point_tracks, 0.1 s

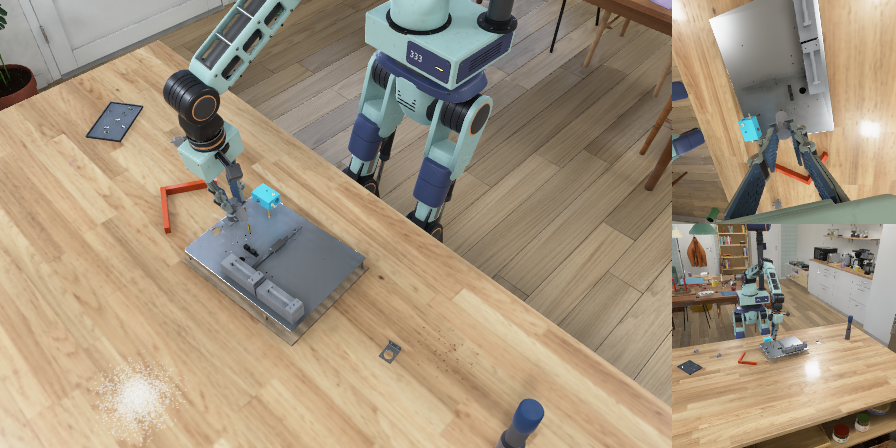R -207 -51 1157, 7 53 85, -61 69 -38, 22. Base. Camera 1765, 0 -66 -75
0: (215.3, 159.4, 1.055)
1: (237.2, 189.8, 1.165)
2: (222.6, 204.3, 1.149)
base: (0.000, 0.000, 0.000)

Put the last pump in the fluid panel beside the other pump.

0: (217.5, 164.6, 1.064)
1: (222.9, 192.4, 1.176)
2: (212.3, 201.4, 1.163)
